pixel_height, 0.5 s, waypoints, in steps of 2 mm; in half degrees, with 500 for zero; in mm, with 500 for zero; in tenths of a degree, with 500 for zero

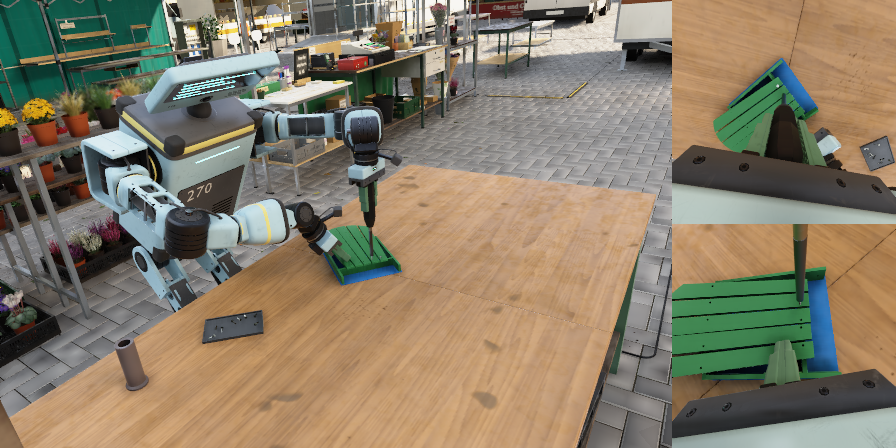R -34 678 1255, 56 79 25, 41 0 -91, 0. L 45 519 1251, -1 100 0, -58 -1 -81, 33. Base. Camera 1484, -4 41 91, 100 9 0

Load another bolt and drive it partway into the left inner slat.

R344256402500500500500 L368205481500500501467 B500500500
